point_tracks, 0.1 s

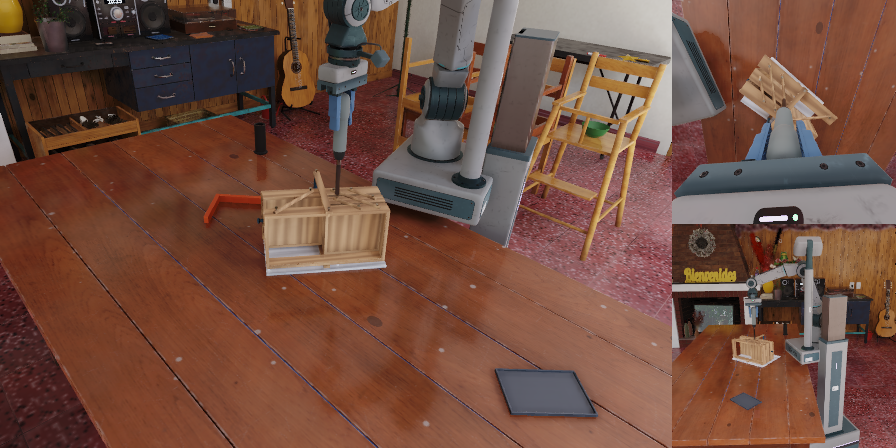R 10 -216 1009, -5 85 52, -58 40 -71, 35. Base. Camera 679, 4 -85 -52
0: (343.0, 62.0, 0.946)
1: (347.1, 117.4, 1.028)
2: (332.3, 123.8, 0.990)
base: (0.000, 0.000, 0.000)

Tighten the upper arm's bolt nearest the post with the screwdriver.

0: (343.3, 65.2, 0.949)
1: (342.8, 122.2, 1.019)
2: (337.4, 124.7, 1.005)
